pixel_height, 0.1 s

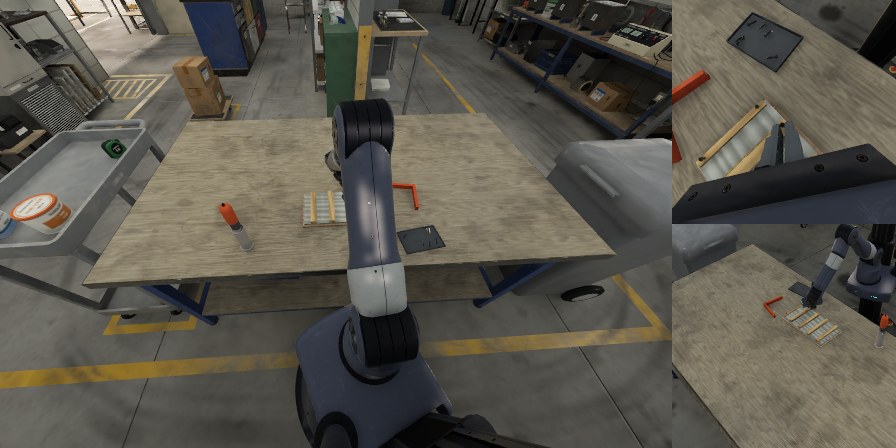R 117 633 540, 50 83 -27, -43 -3 -90, 6. Base. Camera 688, 0 80 60, 100 0 0

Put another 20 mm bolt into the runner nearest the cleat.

R366210054500500500494 B500500500
